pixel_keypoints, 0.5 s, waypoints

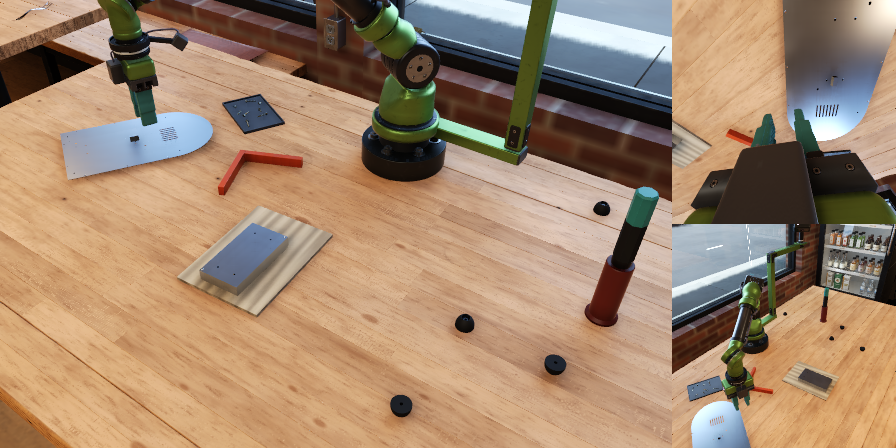R -364 -210 1209, 1 77 63, -51 -54 67, 30. Camera 720, 0 -77 -63

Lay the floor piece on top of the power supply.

R282250573297341569293323569
